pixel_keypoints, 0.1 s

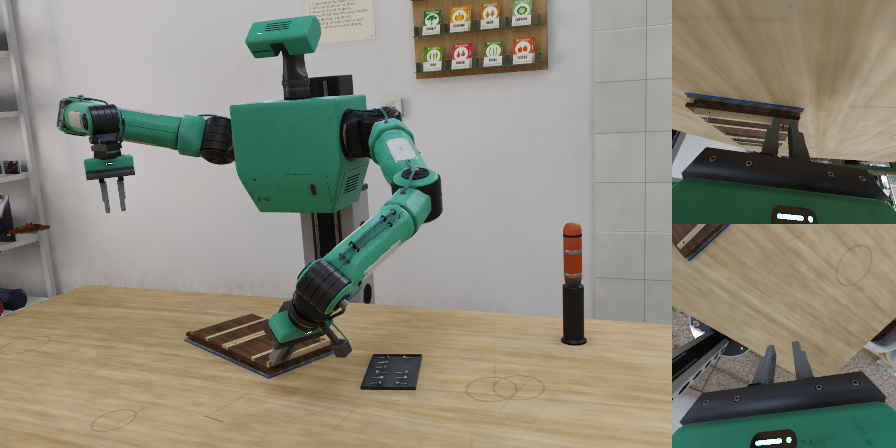R -533 -42 1738, 8 98 20, -94 14 -31, 24. L -103 244 1338, -40 67 63, -76 14 -63, 13. Base. Camera 528, -8 -98 -19

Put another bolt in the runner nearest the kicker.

R273399500 L468632498438693498452687498 B500500500
